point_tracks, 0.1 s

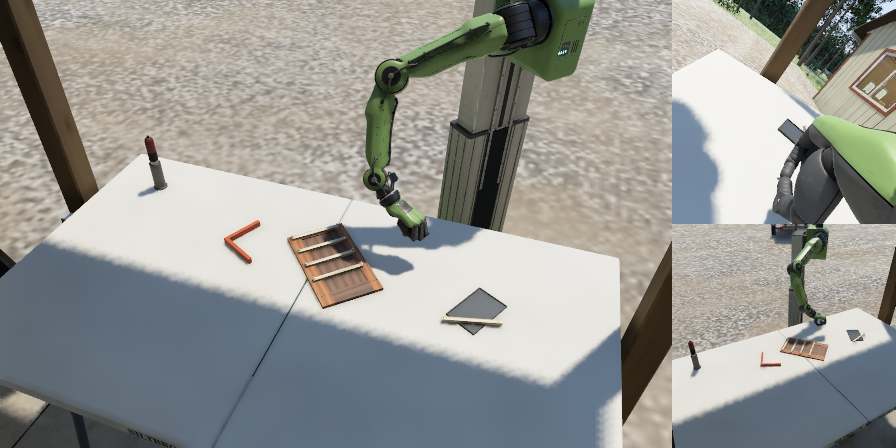R 234 49 1671, 16 84 52, 76 23 -61, 0, tips 18 39 106, 19 52 108, 7 44 68, -10 41 61. Base. Camera 1197, -1 -76 -65
0: (410.2, 204.8, 1.609)
1: (411.1, 238.6, 1.677)
2: (416.8, 240.3, 1.665)
3: (0.018, 0.039, 0.106)
4: (0.019, 0.052, 0.108)
5: (0.007, 0.044, 0.068)
6: (-0.010, 0.041, 0.061)
base: (0.000, 0.000, 0.000)

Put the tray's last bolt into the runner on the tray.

3: (0.017, 0.041, 0.105)
4: (0.020, 0.049, 0.106)
5: (0.007, 0.044, 0.069)
base: (0.000, 0.000, -0.035)
